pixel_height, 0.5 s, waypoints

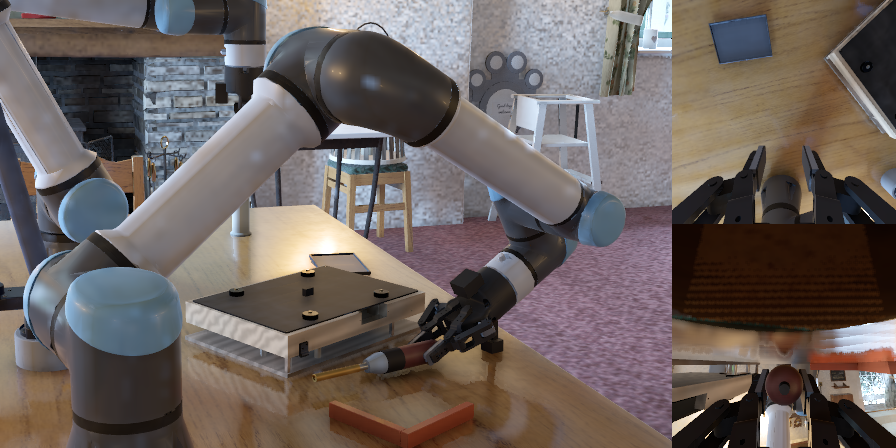R 145 496 1382, -73 48 -49, 56 0 -83, 33. L -162 273 1811, 0 100 -1, 6 -1 -100, 40. Camera 525, 0 22 98, 100 -2 0

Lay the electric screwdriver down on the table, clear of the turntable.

R428350023500500500490 L244147252
